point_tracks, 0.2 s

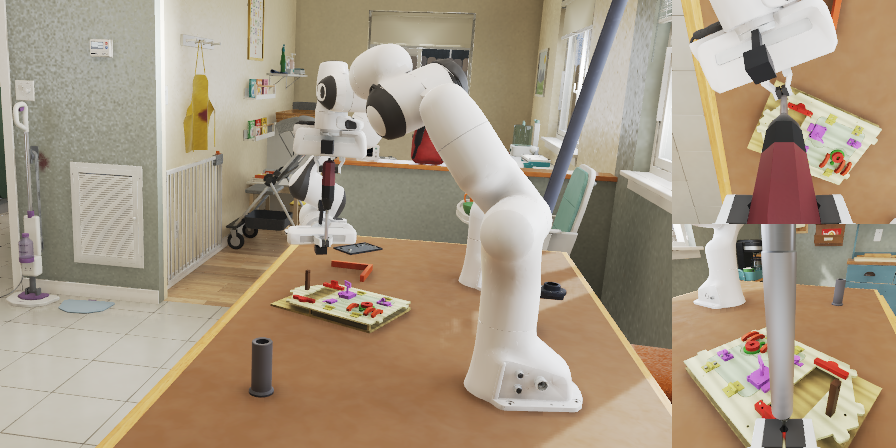R -32 54 1892, 18 31 -93, -98 0 -19, 2. L -19 -154 1834, -5 97 22, 99 8 -15, 34. Camera 590, 4 -98 -22
0: (317.3, 228.7, 2.004)
1: (327.6, 242.1, 1.894)
2: (320.1, 242.2, 1.890)
10: (330.0, 123.4, 1.808)
11: (337.8, 167.9, 1.830)
12: (318.4, 166.6, 1.838)

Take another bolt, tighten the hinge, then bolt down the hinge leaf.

0: (317.2, 228.1, 2.003)
1: (327.3, 241.4, 1.893)
2: (320.3, 241.4, 1.889)
10: (329.5, 125.2, 1.809)
11: (331.2, 169.3, 1.834)
12: (324.1, 168.8, 1.837)
